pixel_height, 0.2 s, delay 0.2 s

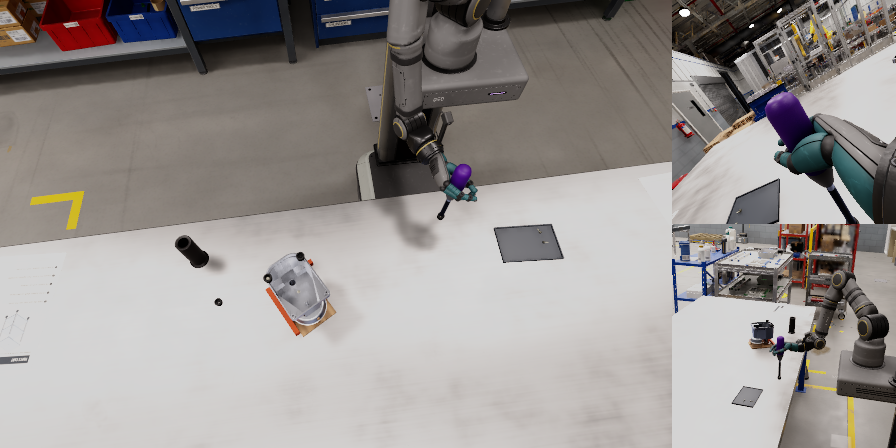R 281 717 451, 90 25 -36, -37 0 -93, 0, tips 13 43 102, 17 66 106, 3 44 104. Base. Camera 870, -4 89 46, 100 4 0

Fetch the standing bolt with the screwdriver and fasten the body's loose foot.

R476188168500500500500t499507497i500499500m501497499
